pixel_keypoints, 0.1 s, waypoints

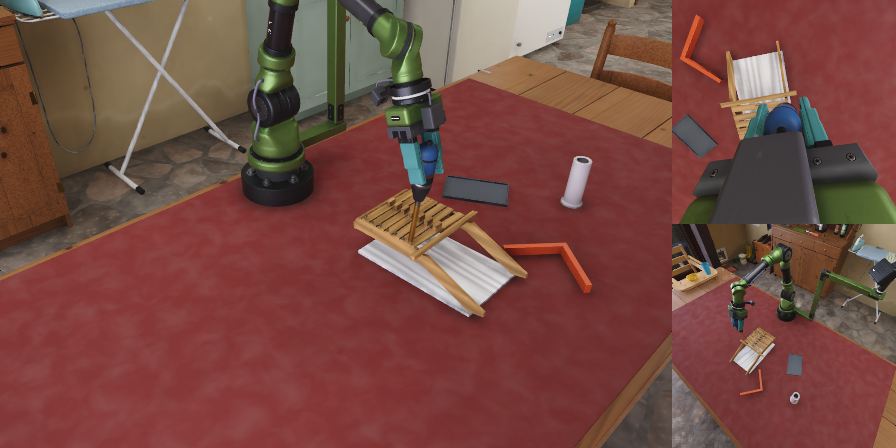R 152 -88 1033, 23 91 34, -69 40 -60, 40. Camera 771, 1 -82 -58

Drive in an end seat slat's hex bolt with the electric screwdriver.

R577309521593411499587416521
